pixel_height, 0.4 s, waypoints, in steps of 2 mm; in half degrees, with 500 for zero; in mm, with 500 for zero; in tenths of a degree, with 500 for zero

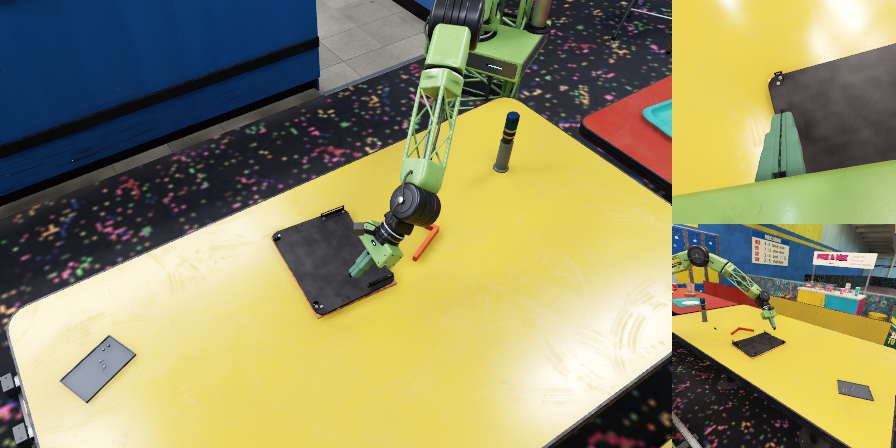R 5 1126 864, -61 75 -24, -42 -5 90, 0. Base. Camera 1971, -2 73 68, 100 3 0

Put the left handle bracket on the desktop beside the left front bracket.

R347287414495496508500 B499501500
